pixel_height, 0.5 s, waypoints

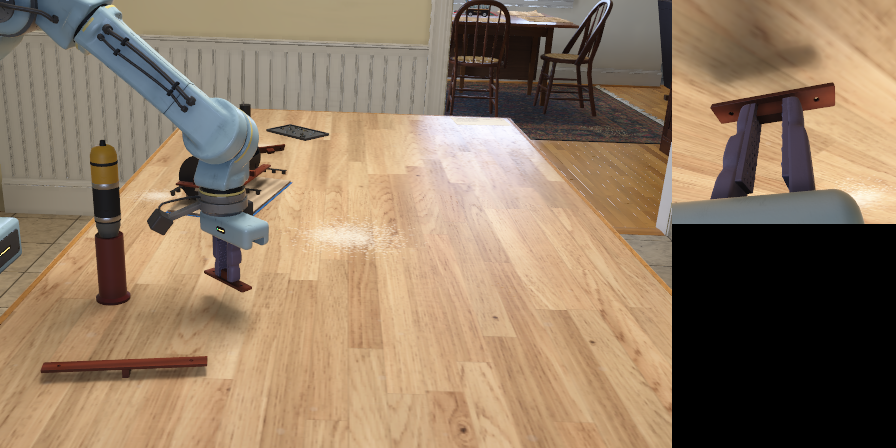R -145 436 1013, 0 100 0, -71 0 71, 17. Base. Camera 488, 1 34 94, 100 -3 0

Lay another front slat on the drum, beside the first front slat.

R228197093500472501498
